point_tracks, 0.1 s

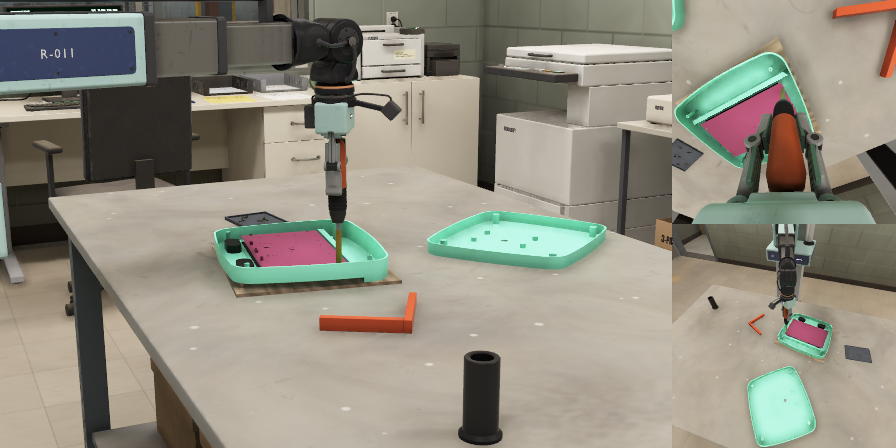R 0 -66 1583, 2 97 25, -20 25 -95, 30. Base. Camera 473, -1 -97 -23
0: (333.8, 108.3, 1.553)
1: (338.2, 179.0, 1.607)
2: (332.2, 185.4, 1.560)
base: (0.000, 0.000, 0.000)

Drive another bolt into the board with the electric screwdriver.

0: (334.1, 109.0, 1.556)
1: (337.7, 180.6, 1.603)
2: (332.8, 185.4, 1.565)
